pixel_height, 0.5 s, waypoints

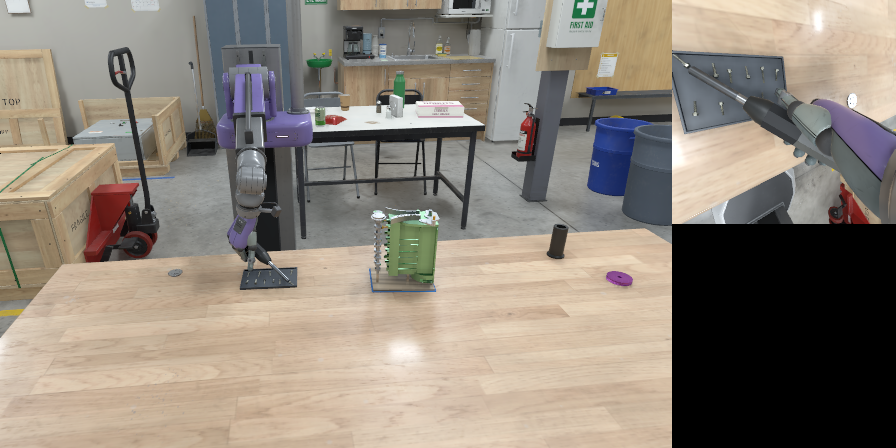R -231 623 1174, 26 81 52, -66 55 -51, 0, tips 65 96 79, 21 47 90, 5 38 85, -11 35 80, -28 42 76. Base. Camera 659, -1 42 91, 100 1 0

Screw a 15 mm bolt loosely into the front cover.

R257252035500500500500t499499501i500497495m500499494r500500496l500500499 B500500500
